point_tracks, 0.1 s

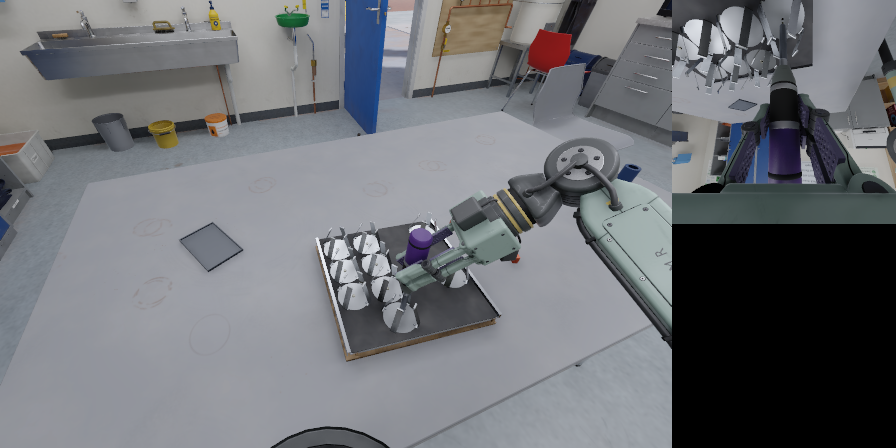R 119 68 468, -73 52 45, 0 65 -76, 32. Base. Camera 543, 0 -74 -67
0: (481.3, 226.5, 0.414)
1: (406.7, 253.4, 0.488)
2: (413.1, 278.5, 0.448)
base: (0.000, 0.000, 0.000)

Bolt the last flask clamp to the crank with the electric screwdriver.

0: (481.6, 226.1, 0.414)
1: (407.6, 255.8, 0.483)
2: (412.5, 275.1, 0.452)
